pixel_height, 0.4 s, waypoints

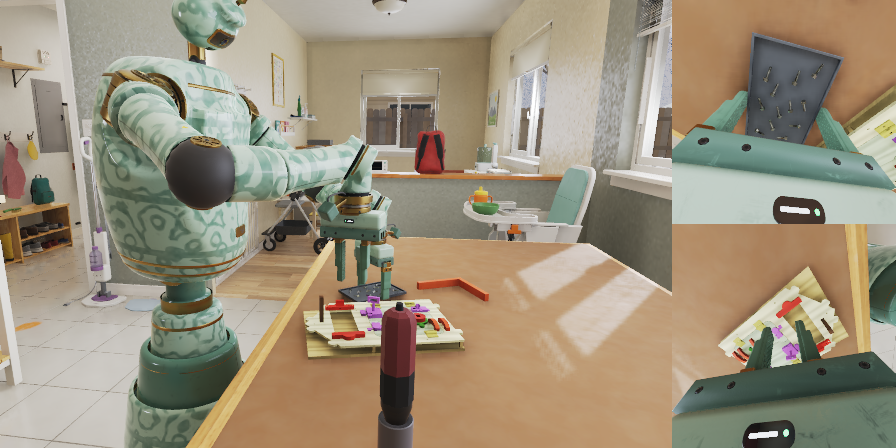R 31 258 780, 0 100 -1, -95 0 32, 32. L 96 390 1075, 0 100 0, 49 0 -87, 96. Base. Camera 410, 0 20 98, 100 0 0

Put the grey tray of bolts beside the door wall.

R351274152 L371289015500500500491
